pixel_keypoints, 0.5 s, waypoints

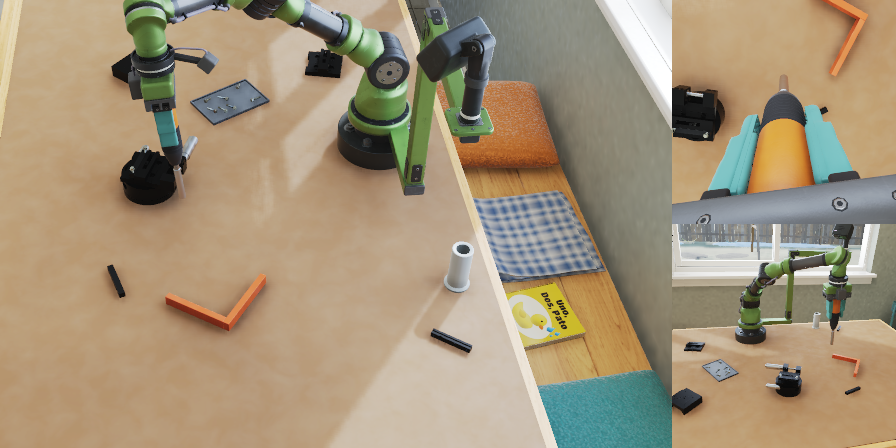R -282 -156 1654, 6 76 65, 14 64 -76, 36. Camera 1354, 4 -71 -70

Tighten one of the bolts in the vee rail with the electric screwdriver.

R279229559289309550288320568
